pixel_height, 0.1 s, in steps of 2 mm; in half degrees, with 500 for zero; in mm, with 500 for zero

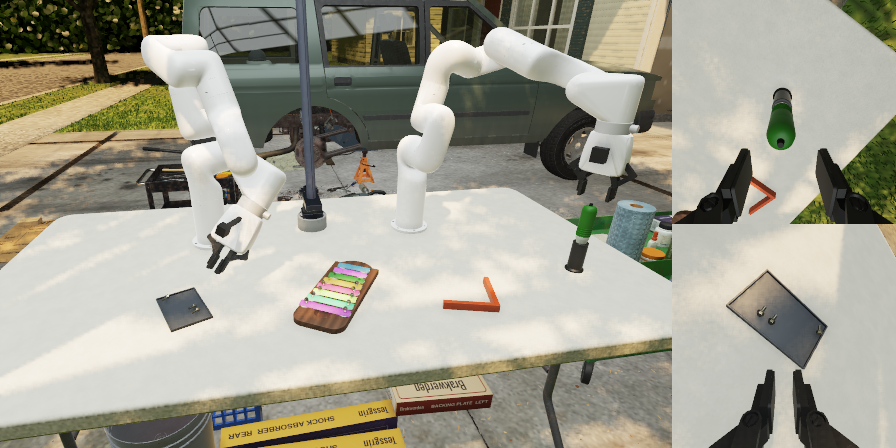R -299 519 919, -51 74 -43, -86 -40 33, 17. L 674 361 1015, 0 100 0, 64 0 -77, 60. Camera 1360, 0 41 91, 100 0 0

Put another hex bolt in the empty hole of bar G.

R205263419483508500500 L595189500
